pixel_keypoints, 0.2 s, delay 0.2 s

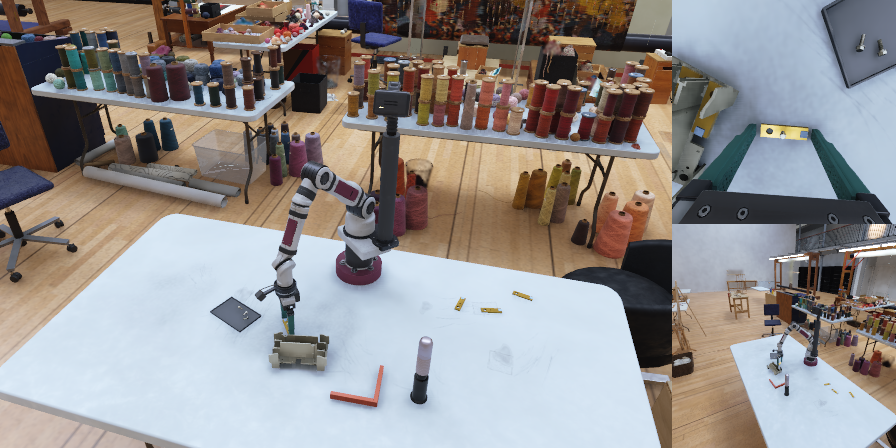R -155 324 1622, 0 84 55, -34 -52 79, 80. Camera 1174, 0 -84 -55

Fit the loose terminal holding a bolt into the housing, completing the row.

R449606500454661505448635495
